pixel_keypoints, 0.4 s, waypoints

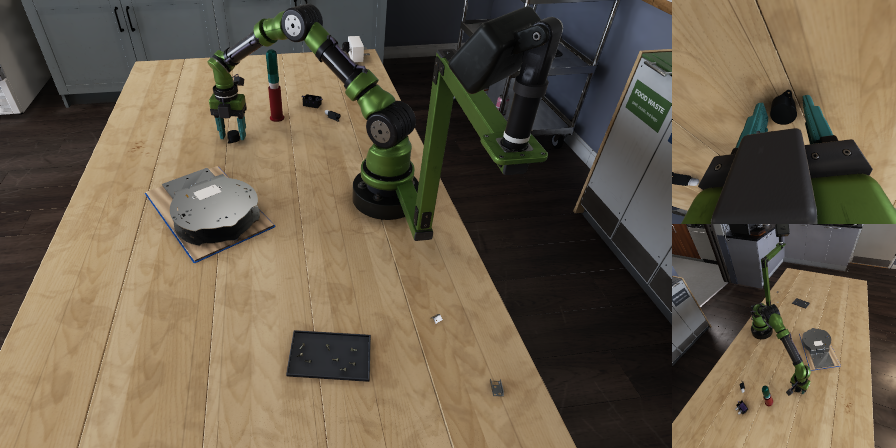R -313 -272 1452, 0 75 66, -100 -6 7, 52. Camera 765, 0 -76 -65

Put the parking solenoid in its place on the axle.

R392315505
